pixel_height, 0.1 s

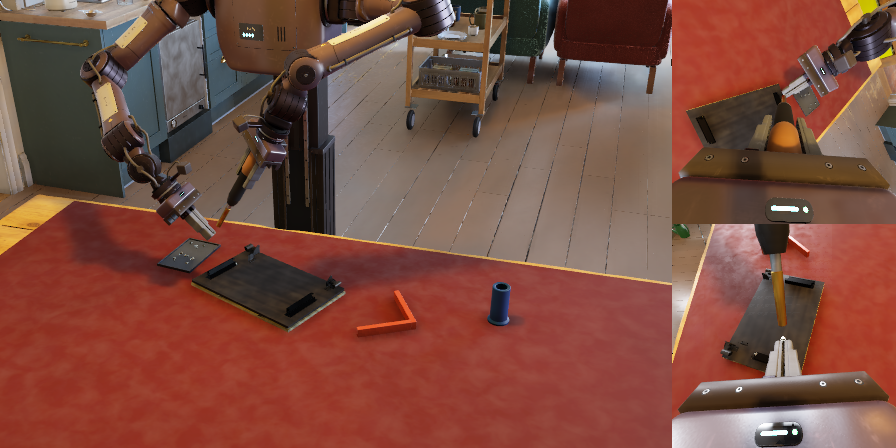R -301 870 1633, 68 71 -21, -30 0 -95, 2. L -203 714 1601, -48 87 15, -42 -37 83, 34. Base. Camera 1007, 0 46 89, 100 1 0

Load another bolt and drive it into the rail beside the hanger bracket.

R207232137499500495498 L243177289500500500466 B500500500
